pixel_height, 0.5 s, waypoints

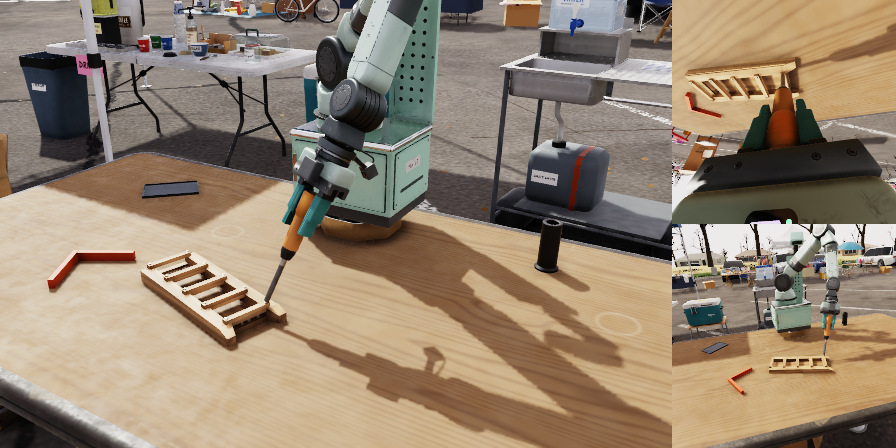R -65 439 1004, -45 87 -19, 65 17 -74, 34. Camera 616, 0 40 92, 100 0 0

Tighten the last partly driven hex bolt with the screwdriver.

R313211195501499498466
